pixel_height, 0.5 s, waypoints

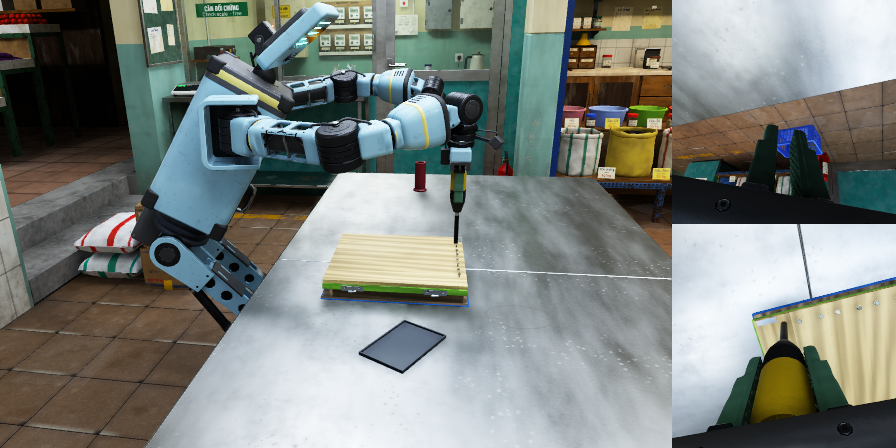R 286 392 1282, 0 100 0, -18 0 -98, 37. L 402 388 1995, 38 85 37, -70 0 72, 13. Base. Camera 563, -1 34 94, 100 3 0

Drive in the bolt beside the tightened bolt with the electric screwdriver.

R457197164500500500463 L448136175500500500500 B500500500
